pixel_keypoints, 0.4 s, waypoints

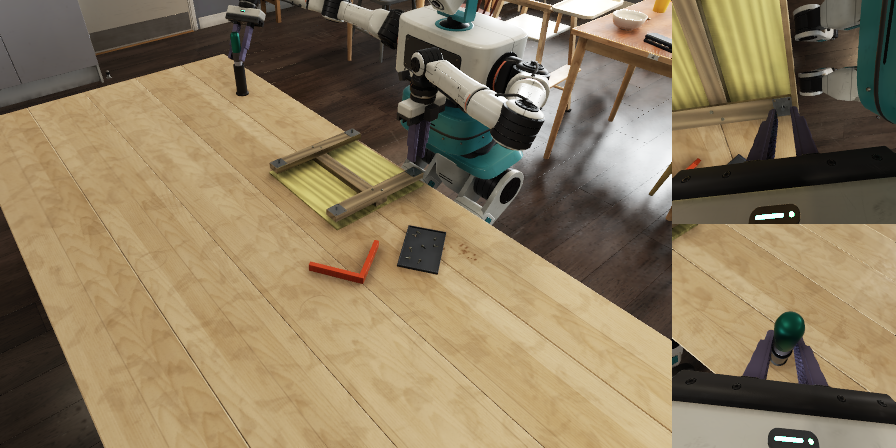R -350 -591 1758, -23 97 8, -92 -25 29, 32. L 218 -189 1355, 0 76 65, 79 -41 47, 22. Base. Camera 839, -1 -76 -65

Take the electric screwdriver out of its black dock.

R408197499403249501398248496 L583338497582395495575400500 B500500500
